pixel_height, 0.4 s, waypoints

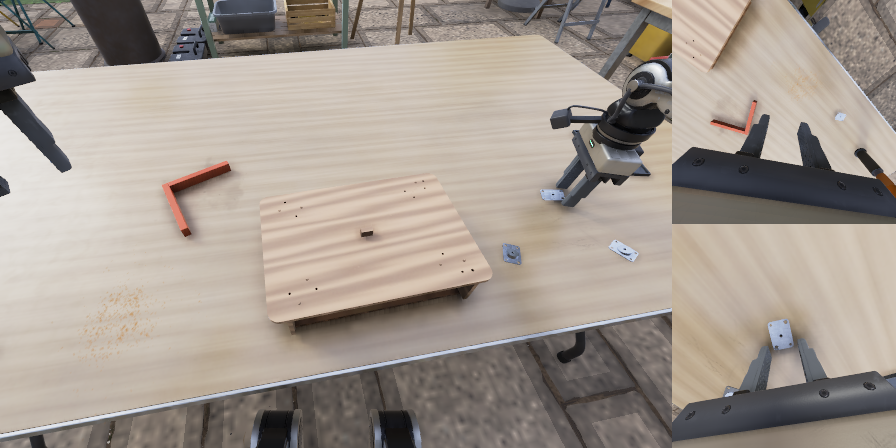R 441 414 403, 0 100 0, 21 0 98, 38. L -290 190 215, 0 100 0, -77 0 -64, 40. Base. Head 0 52. Camera 433, 0 79 62, 100 0 0

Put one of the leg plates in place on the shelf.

R565192015 B500500500 E499500
